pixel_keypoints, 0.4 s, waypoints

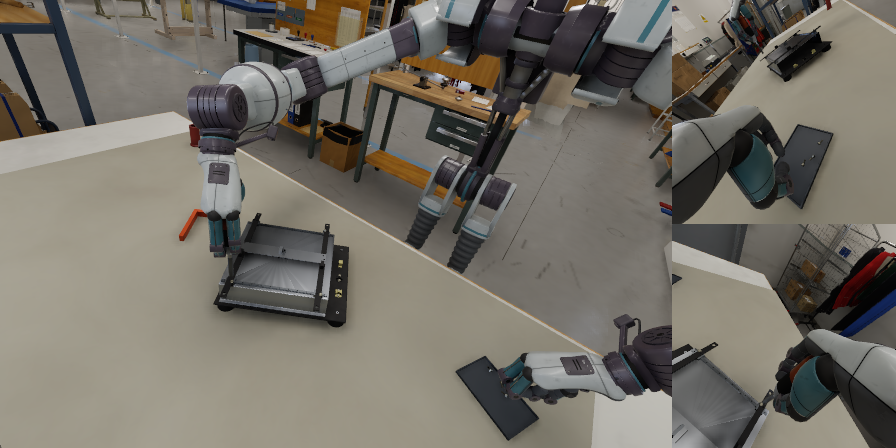R -213 33 636, -15 77 62, 12 63 -77, 22, tips 21 35 153, 34 77 154, 8 78 154. L 373 342 634, -16 78 61, 97 23 -3, 2, tips 24 -42 133, 27 -75 135, 9 -54 92. Base. Camera 652, 15 -78 -60

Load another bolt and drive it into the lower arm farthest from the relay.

R390447499395516490393528508t501525492i498490497m501487495 L714707518686753517676751515t500500500i500500500m500499499 B500500500
